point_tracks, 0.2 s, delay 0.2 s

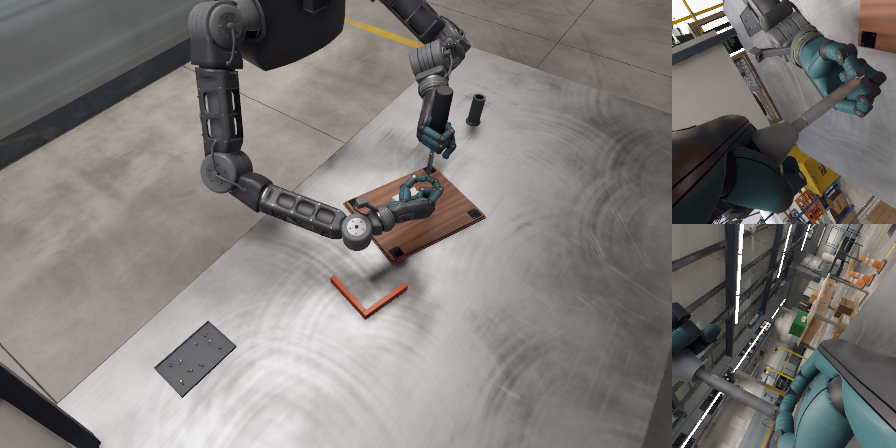R 222 -114 1117, 42 -83 38, 90 32 -29, 0, tips 18 39 106, 19 51 107, 7 45 62, -10 43 55. L 255 -153 985, 65 71 -29, 76 -64 12, 0, tips 36 -62 103, 20 -35 73, 5 -35 72, -9 -31 69. Base. Camera 962, 0 -65 -76
0: (410.3, 216.3, 1.071)
1: (424.2, 173.8, 1.120)
2: (432.2, 176.2, 1.114)
3: (0.018, 0.039, 0.106)
4: (0.019, 0.051, 0.107)
5: (0.007, 0.045, 0.062)
6: (-0.010, 0.043, 0.055)
10: (416.7, 113.8, 1.020)
11: (459.9, 147.4, 0.986)
12: (453.0, 153.4, 0.984)
13: (0.036, -0.062, 0.103)
14: (0.020, -0.035, 0.073)
15: (0.005, -0.035, 0.072)
16: (-0.009, -0.031, 0.069)
base: (0.000, 0.000, 0.000)

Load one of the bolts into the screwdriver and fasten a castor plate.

0: (410.1, 216.3, 1.071)
1: (424.0, 173.8, 1.120)
2: (432.1, 176.3, 1.114)
3: (0.019, 0.043, 0.103)
4: (0.020, 0.046, 0.104)
6: (-0.010, 0.042, 0.056)
10: (417.7, 113.1, 1.019)
11: (459.4, 148.3, 0.986)
12: (452.2, 154.0, 0.984)
13: (0.034, -0.073, 0.097)
14: (0.022, -0.042, 0.052)
15: (0.006, -0.043, 0.051)
16: (-0.009, -0.042, 0.046)
